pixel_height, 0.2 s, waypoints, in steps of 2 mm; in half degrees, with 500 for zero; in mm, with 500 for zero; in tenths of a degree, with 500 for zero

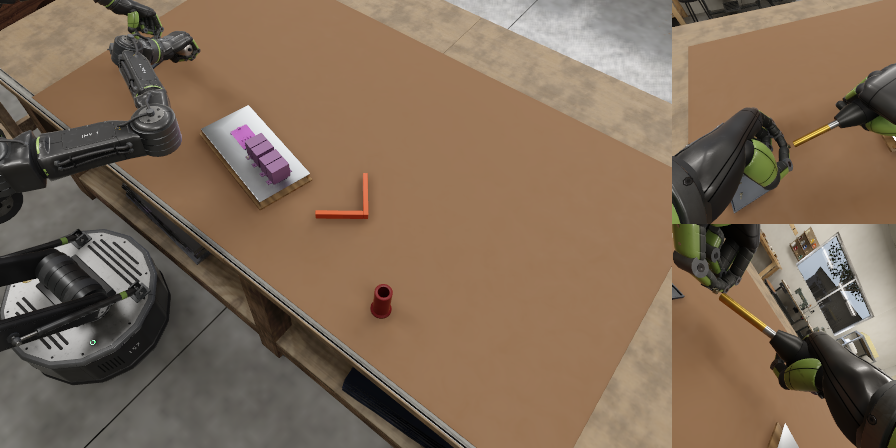R -399 978 1173, 43 88 19, 38 -37 85, 0, tips 36 64 103, 20 35 72, 6 34 72, -9 30 67, -20 29 65. L -531 979 1248, 20 84 -50, -66 -26 -70, 0, tips 18 -40 106, 19 -52 108, 6 -45 62, -10 -43 56, -22 -42 51. Base. Camera 1863, 0 84 54, 100 0 0

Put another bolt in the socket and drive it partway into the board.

R192060442500500500500t497509494i501508483m500508483r500510482l499510483 L151043442t502485490i503513491m500500500r500500500l501500500 B500500500
